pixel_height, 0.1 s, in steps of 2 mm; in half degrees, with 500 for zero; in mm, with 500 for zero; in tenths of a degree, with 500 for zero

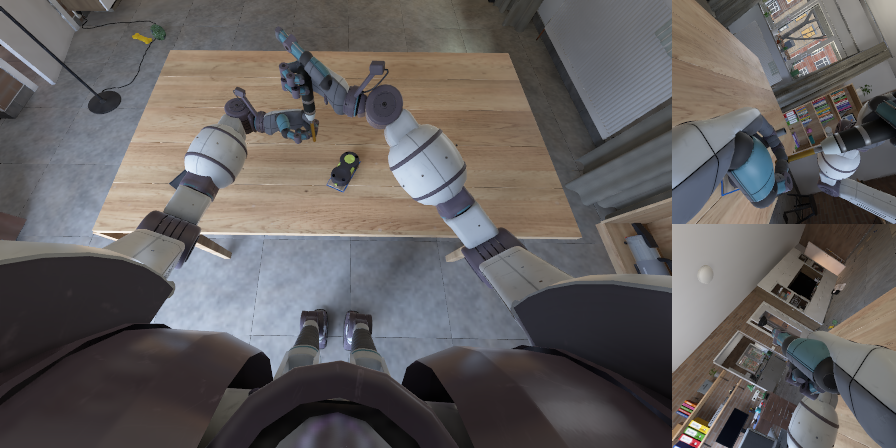R -140 350 458, -93 -6 -37, -37 1 93, 0, tips 85 117 98, 32 50 84, 7 47 76. L -77 543 493, 64 -5 -77, -76 -20 -62, 0, tips 25 -49 133, 28 -65 135, 9 -54 87. Base. Camera 1504, 0 93 36, 100 0 0

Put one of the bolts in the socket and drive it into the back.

R271086577501500499500t499501500i500501497m501503497 L310136482500500500501t501496498i500502499m500500499 B500500500
